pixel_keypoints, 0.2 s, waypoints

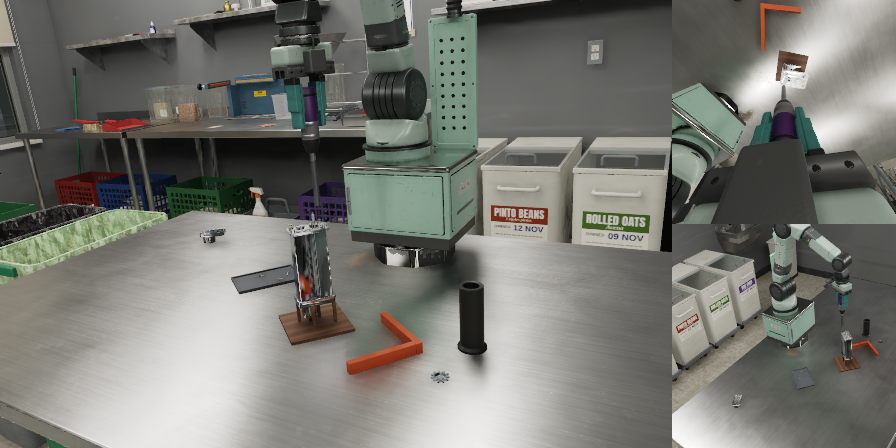R -47 -178 938, 9 95 29, -79 25 -56, 32. Camera 480, -9 -95 -29

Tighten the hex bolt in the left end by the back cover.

R465246504477353494468355513
